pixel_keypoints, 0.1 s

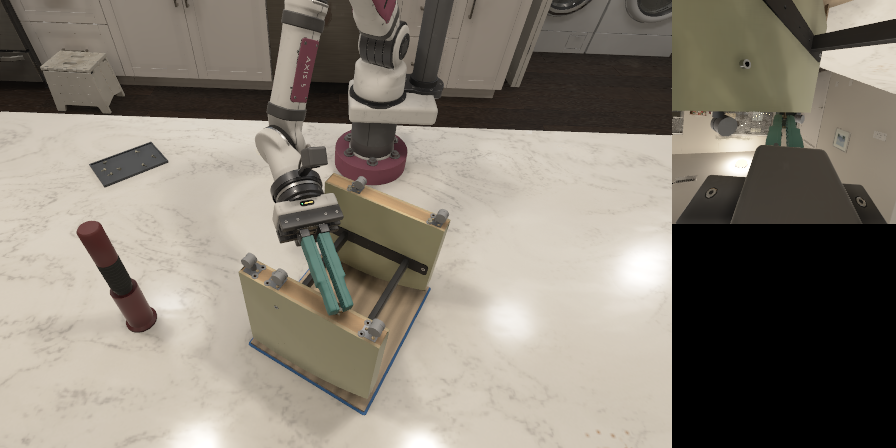R 2 91 479, 33 84 -42, 92 -20 34, 6. Camera 610, 4 -69 -72

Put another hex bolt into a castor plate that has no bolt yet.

R470487502494617504509611500
